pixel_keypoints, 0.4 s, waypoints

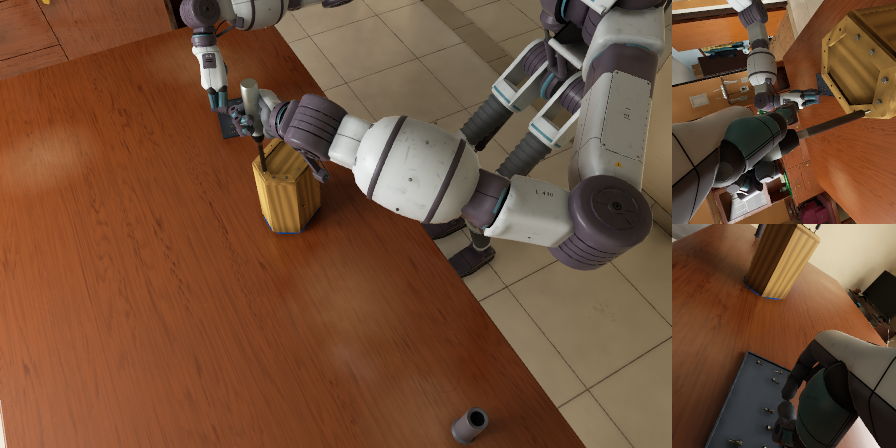R -317 -332 1382, 0 57 82, 12 82 -56, 0, tips 24 46 133, 27 71 135, 9 54 93. L -216 -179 929, -91 21 35, -6 77 -63, 0, tips 84 -118 98, 31 -43 87, 7 -40 73. Base. Camera 1008, 1 -55 -83

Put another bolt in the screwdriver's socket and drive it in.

R379272499388320499388328499t500500500i500500500m500500500 L442331499386363500388353500t499500501i500499494m500495497 B500500500
